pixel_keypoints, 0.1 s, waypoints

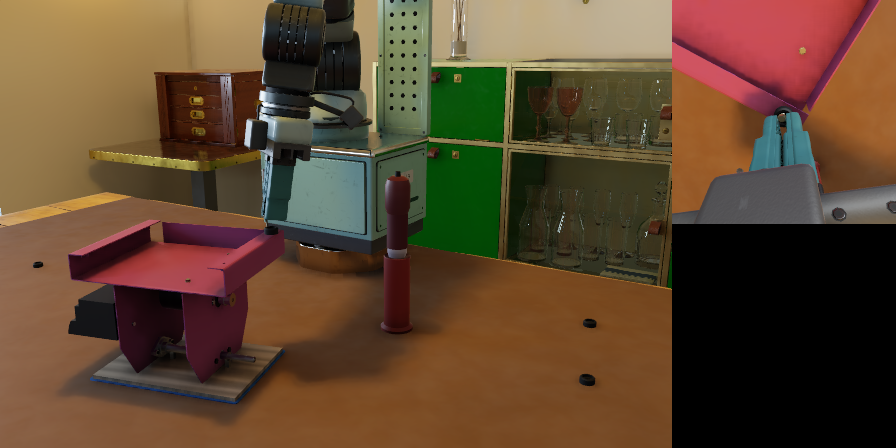R -81 -19 893, -13 97 20, -35 -24 91, 6. Camera 417, -2 -97 -26

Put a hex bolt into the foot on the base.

R451347502444485505440480499
